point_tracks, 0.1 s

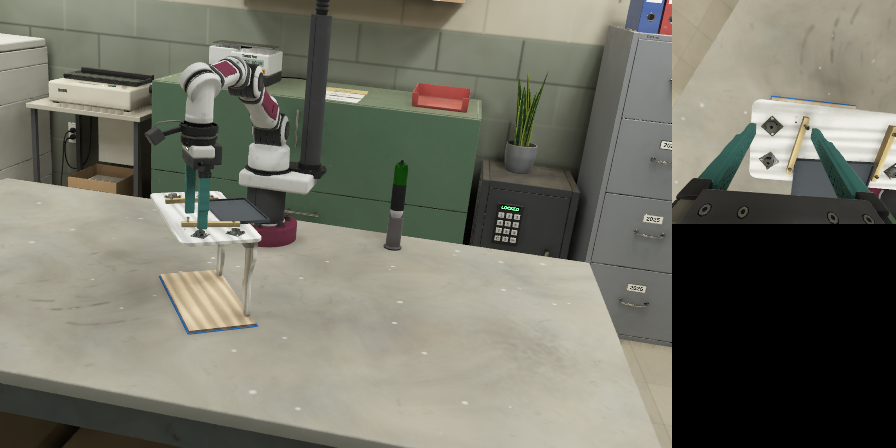R -261 -18 1369, -9 94 33, -42 -33 84, 80. Camera 669, 9 -94 -32
0: (197.1, 150.9, 1.330)
1: (202.1, 222.6, 1.327)
2: (188.1, 205.2, 1.412)

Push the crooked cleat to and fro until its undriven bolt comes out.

0: (197.0, 151.4, 1.331)
1: (202.1, 223.1, 1.328)
2: (188.1, 205.6, 1.412)
